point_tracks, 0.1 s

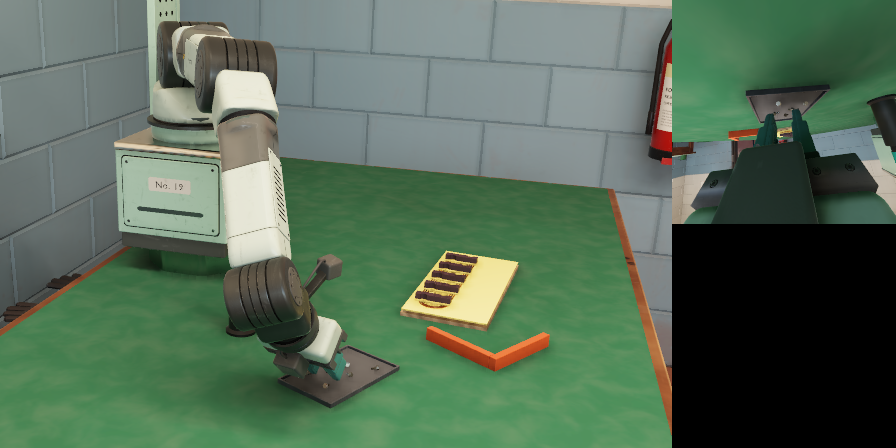R -14 187 1107, 30 49 82, -89 -18 43, 24. Camera 552, 4 -95 -31
0: (294.5, 328.7, 1.008)
1: (339.5, 367.5, 1.097)
2: (310.3, 359.2, 1.116)

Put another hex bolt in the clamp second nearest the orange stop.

0: (293.5, 337.6, 1.009)
1: (338.6, 376.0, 1.098)
2: (309.5, 367.6, 1.117)
